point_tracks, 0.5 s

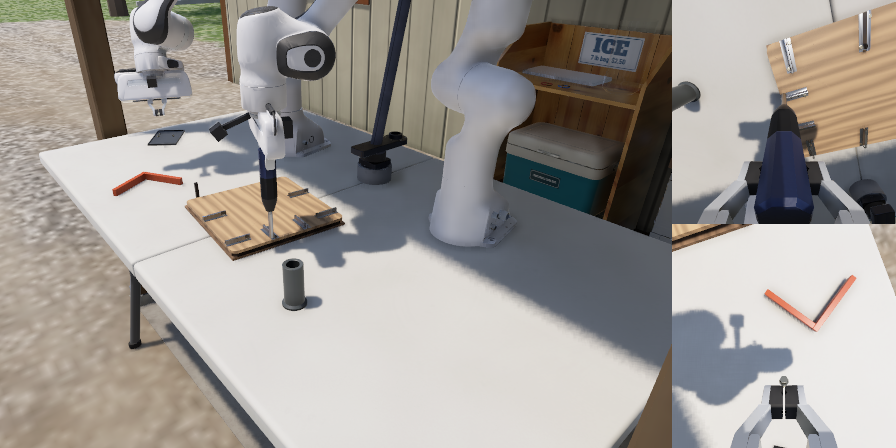R -511 -324 1438, 12 99 10, -96 14 -24, 2. L -141 -134 1025, -1 88 48, -30 -46 83, 33. Camera 587, 0 -88 -48
0: (151.4, 68.2, 1.426)
1: (161.7, 110.3, 1.440)
2: (153.9, 110.9, 1.435)
10: (263.1, 99.8, 0.968)
11: (264.0, 153.4, 1.048)
12: (268.9, 162.6, 1.003)

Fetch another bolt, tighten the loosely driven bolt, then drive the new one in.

0: (151.4, 68.2, 1.426)
1: (161.4, 110.3, 1.440)
2: (154.2, 110.9, 1.435)
10: (261.3, 87.8, 0.957)
11: (263.6, 145.6, 1.023)
12: (266.3, 148.8, 1.007)
